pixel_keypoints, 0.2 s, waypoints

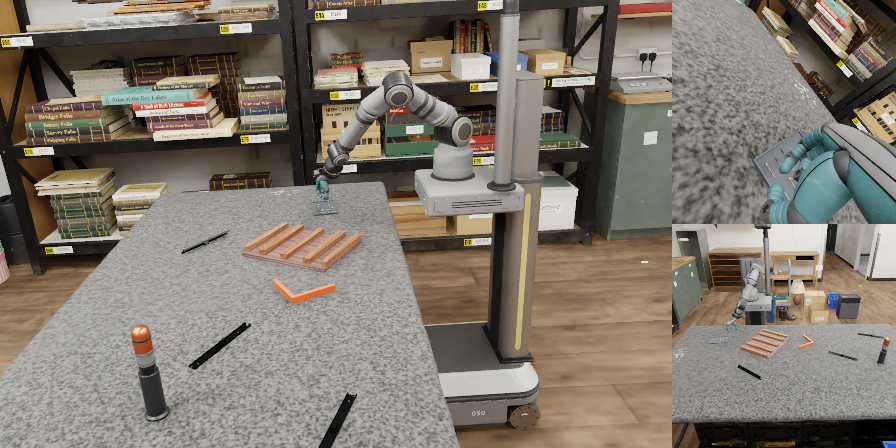R -50 -91 2079, -1 95 32, -41 -30 86, 6, tips 14 24 90, 16 49 91, 5 36 62. Base. Camera 743, -6 -93 -36

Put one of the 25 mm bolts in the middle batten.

R502408538501454541500452536t500503500i499501500m500500500 B500500500
